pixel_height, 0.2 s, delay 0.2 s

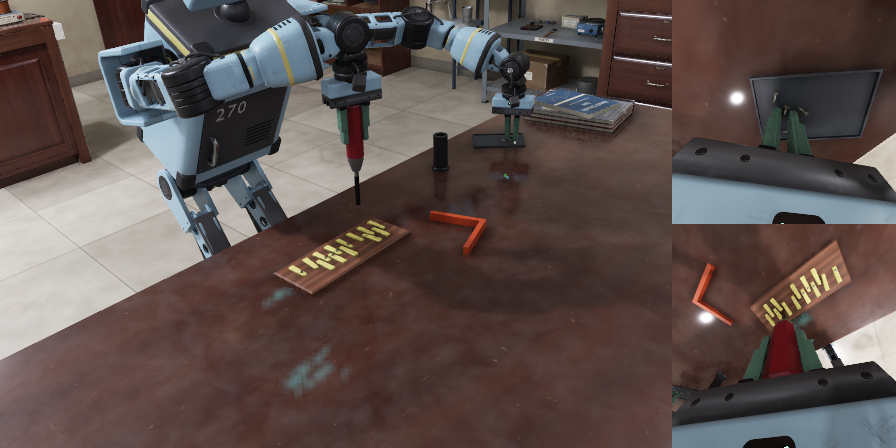R -1 466 1218, -1 100 0, -92 -1 -40, 33. L 463 716 1764, 0 100 0, -90 0 43, 10. Base. Camera 731, -4 48 88, 100 8 0

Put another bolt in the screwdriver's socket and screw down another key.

R353134266500500500467 L510135014500500500490
